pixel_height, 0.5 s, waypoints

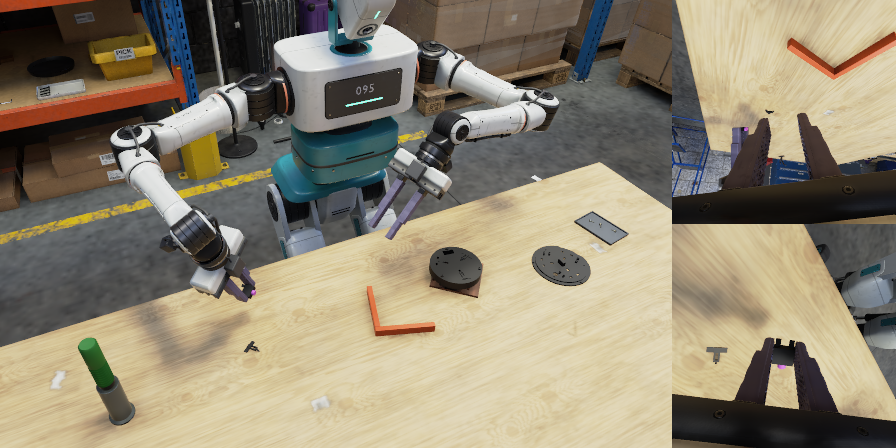R -194 833 758, 20 92 33, 36 -38 85, 25. L 102 743 855, -56 69 -46, 75 17 -64, 35. Base. Camera 927, 0 65 76, 100 0 0

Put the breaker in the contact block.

R298269122503448465495 L381228182500500500500 B500500500
